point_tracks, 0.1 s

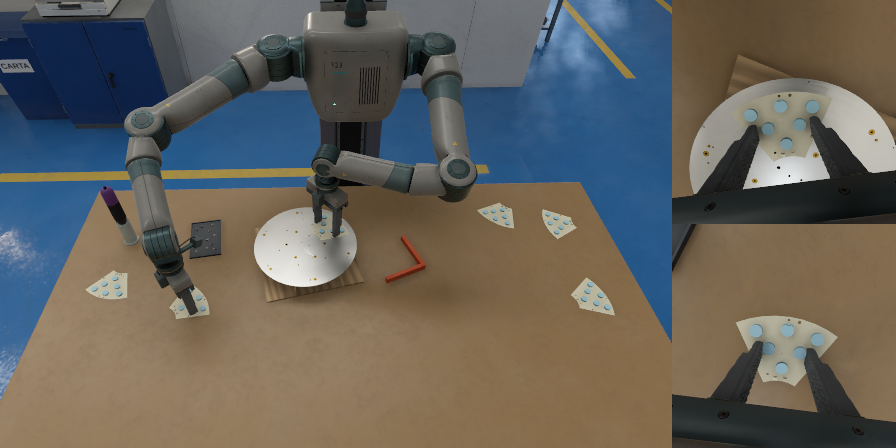R -420 221 1284, 0 67 74, 61 58 -53, 57. L -28 5 1407, -1 67 74, 70 54 -48, 70. Base. Camera 1109, 0 -67 -74
0: (175.1, 276.2, 1.195)
1: (180.5, 292.0, 1.304)
2: (192.4, 310.4, 1.263)
10: (326.0, 197.0, 1.318)
11: (336.1, 232.6, 1.386)
12: (316.2, 217.0, 1.428)
base: (0.000, 0.000, 0.000)

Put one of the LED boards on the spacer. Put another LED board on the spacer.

0: (174.4, 275.3, 1.191)
1: (180.2, 291.7, 1.300)
2: (191.4, 309.1, 1.261)
10: (327.0, 195.3, 1.311)
11: (337.2, 231.2, 1.378)
12: (317.0, 215.4, 1.421)
